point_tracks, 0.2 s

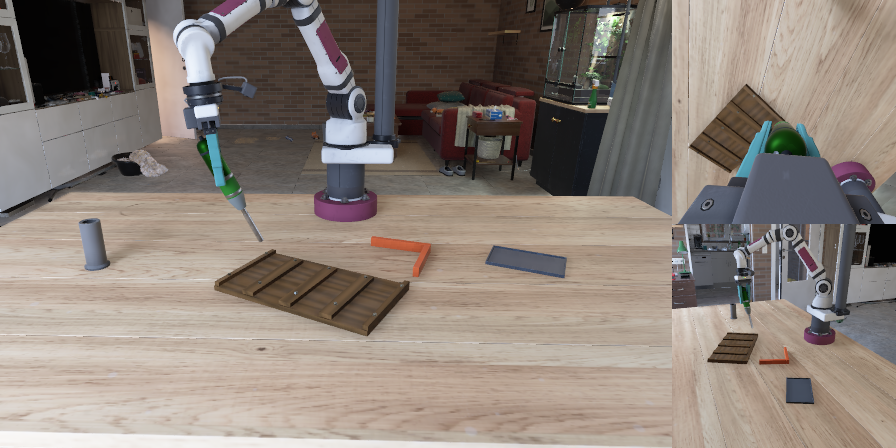R -222 -91 915, 10 93 36, -21 -33 92, 35. Camera 410, 0 -94 -34
0: (206.9, 112.4, 0.872)
1: (218.9, 179.1, 0.889)
2: (219.3, 172.3, 0.940)

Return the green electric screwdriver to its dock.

0: (197.3, 92.2, 0.863)
1: (207.3, 159.9, 0.881)
2: (207.1, 155.7, 0.923)
